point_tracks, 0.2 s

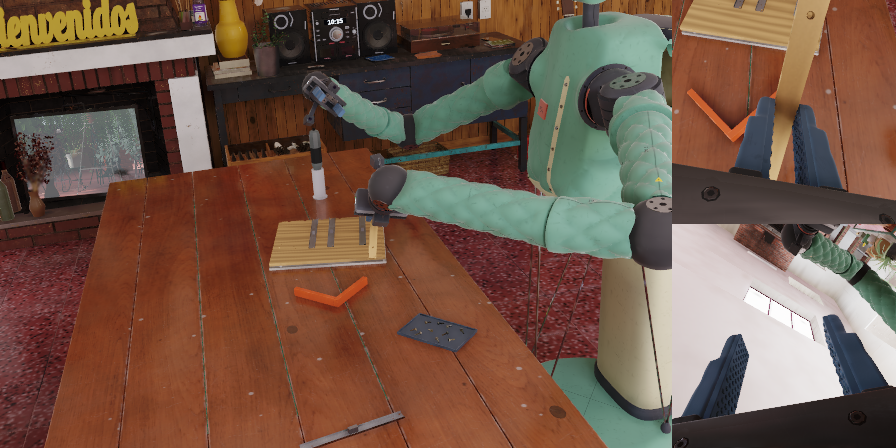R -12 -306 1955, 19 37 -91, 75 54 38, 56. L 87 -17 1694, -9 26 96, 99 9 7, 15. Camera 1659, -8 -92 -39
0: (321.9, 93.4, 2.064)
1: (319.0, 94.6, 1.940)
2: (341.2, 112.5, 1.969)
10: (382.4, 199.6, 1.579)
11: (382.0, 216.1, 1.695)
12: (366.2, 214.7, 1.693)

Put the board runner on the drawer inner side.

0: (322.2, 93.0, 2.063)
1: (319.1, 94.2, 1.940)
2: (341.4, 112.1, 1.969)
10: (374.5, 189.1, 1.607)
11: (371.6, 200.9, 1.726)
12: (359.1, 198.6, 1.723)
